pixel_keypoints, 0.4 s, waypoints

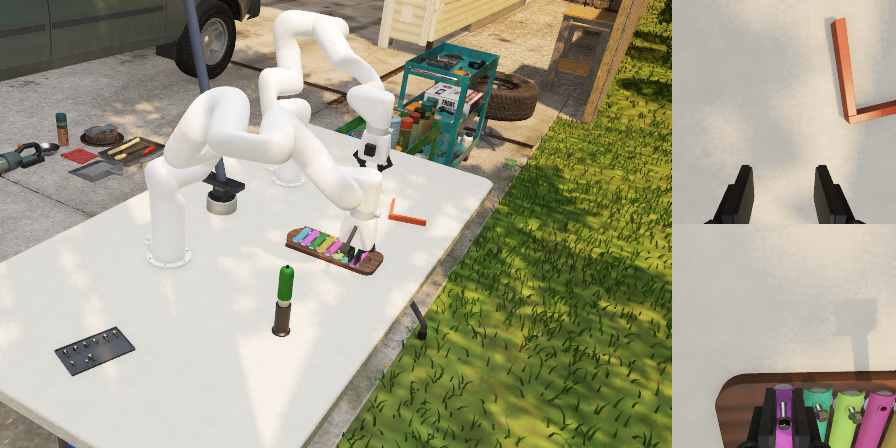R 55 91 1787, -13 81 57, -89 -34 29, 11. L 117 -173 2073, -12 86 49, 90 31 -31, 45. Camera 1010, 12 -86 -49

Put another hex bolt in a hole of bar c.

R523497498520548501514544499 L539374500542427500525419500
